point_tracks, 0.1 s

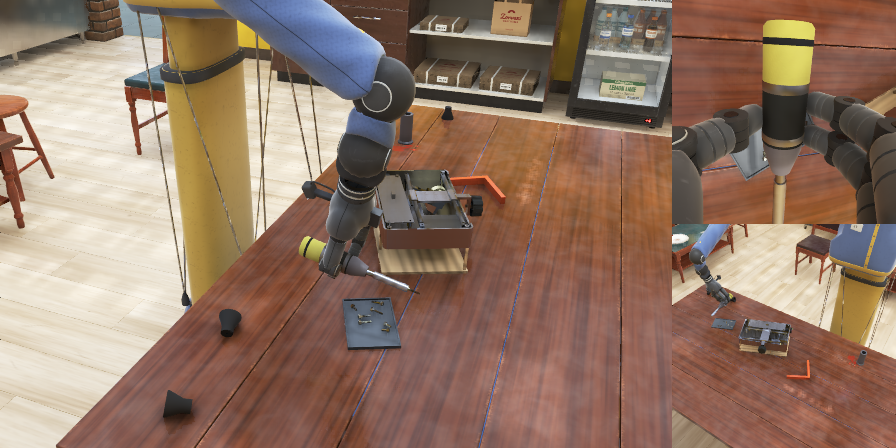R 8 59 1146, -13 62 77, 42 -67 61, 31, tips 0 -27 176, 15 26 178, -15 26 177. Base. Camera 757, 1 -87 -48
0: (349.3, 213.1, 1.053)
1: (333.6, 266.7, 1.130)
2: (345.5, 246.4, 1.161)
3: (0.000, -0.027, 0.176)
4: (0.015, 0.026, 0.178)
5: (-0.015, 0.026, 0.177)
base: (0.000, 0.000, 0.000)

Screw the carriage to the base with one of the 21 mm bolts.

0: (347.1, 201.6, 1.054)
1: (340.0, 252.3, 1.139)
2: (350.7, 238.3, 1.158)
3: (0.000, -0.007, 0.169)
4: (0.015, 0.010, 0.172)
5: (-0.015, 0.010, 0.172)
